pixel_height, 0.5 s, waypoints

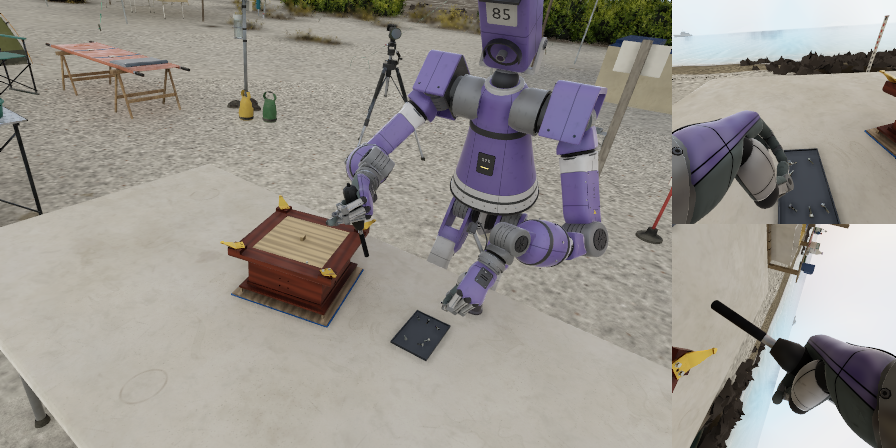R 24 472 841, -82 36 -45, 46 -8 -89, 0, tips 12 50 118, 20 32 117, 7 41 73, -10 38 71. L 308 668 822, -46 87 17, 35 0 94, 0, tips 18 -39 106, 19 -52 108, 6 -44 69, -10 -41 61. Base. Camera 763, 4 49 87, 100 -7 0

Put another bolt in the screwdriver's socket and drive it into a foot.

R374248257497488465500t517519488i502492495m500500497r500501494 L458292138544506551500t500499500i500503499m500500500r500500500 B500500500
